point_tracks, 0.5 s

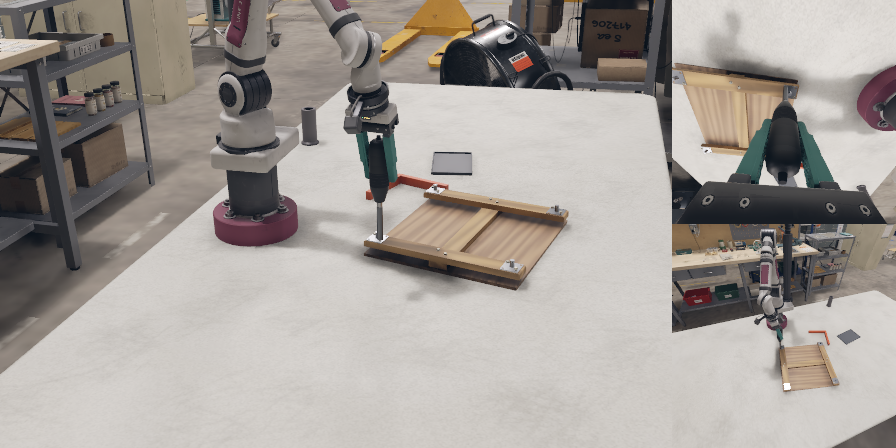R 80 -92 1395, 16 77 61, -88 -16 44, 36. Camera 1419, -4 -91 -41
0: (370.7, 114.4, 1.321)
1: (394.0, 174.0, 1.383)
2: (365.9, 169.8, 1.407)

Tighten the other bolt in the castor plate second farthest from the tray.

0: (370.3, 116.3, 1.323)
1: (391.4, 175.1, 1.387)
2: (368.4, 171.8, 1.407)
